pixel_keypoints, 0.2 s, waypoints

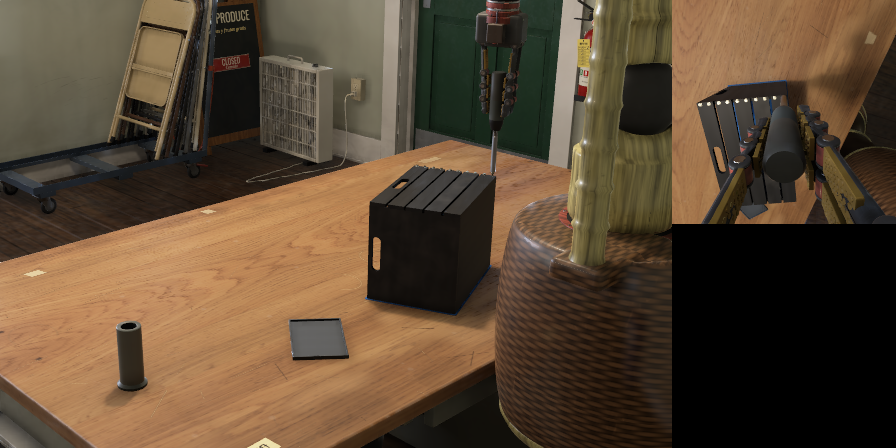R 321 -239 1923, 0 94 34, 90 15 -41, 30. Base. Camera 778, 1 -94 -34

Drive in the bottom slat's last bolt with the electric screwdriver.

R662232500651320498667323502 B500501500
